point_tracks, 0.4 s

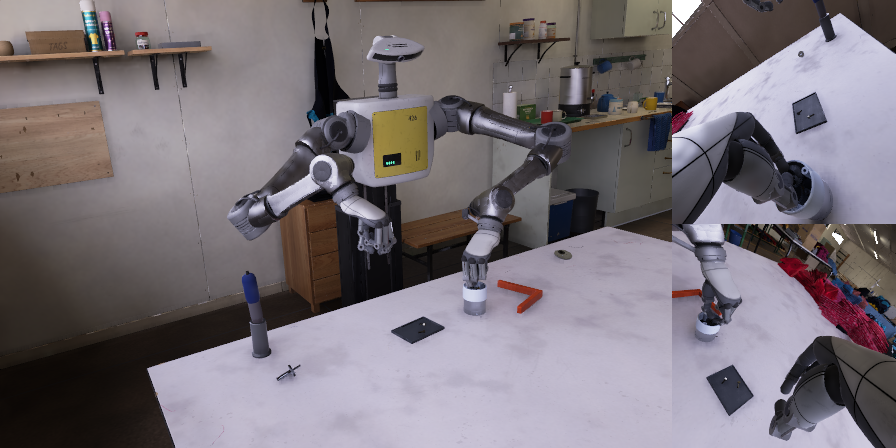R 96 71 1260, 7 95 29, 84 10 -53, 1, tips 18 38 122, 19 64 123, 7 47 80, -11 43 72. L 368 162 1384, 7 95 29, 60 -28 75, 0, tips 18 -42 123, 19 -60 124, 7 -49 67, -11 -47 60. Base. Camera 1427, -7 -95 -29
0: (372.4, 204.6, 1.225)
1: (370.8, 251.7, 1.265)
2: (378.5, 252.8, 1.254)
3: (0.018, 0.038, 0.122)
4: (0.019, 0.064, 0.123)
5: (0.007, 0.047, 0.080)
6: (-0.011, 0.043, 0.072)
10: (473.2, 241.4, 1.348)
11: (474.4, 282.5, 1.391)
12: (471.4, 285.2, 1.376)
13: (0.018, -0.042, 0.123)
14: (0.019, -0.060, 0.124)
15: (0.007, -0.049, 0.067)
16: (-0.011, -0.047, 0.060)
base: (0.000, 0.000, 0.000)

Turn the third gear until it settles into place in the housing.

0: (372.4, 204.6, 1.225)
1: (370.8, 251.7, 1.265)
2: (378.6, 252.8, 1.254)
10: (473.3, 241.7, 1.347)
11: (475.2, 282.9, 1.389)
12: (470.2, 285.1, 1.377)
13: (0.019, -0.049, 0.120)
14: (0.021, -0.051, 0.119)
15: (0.007, -0.048, 0.068)
16: (-0.011, -0.046, 0.061)
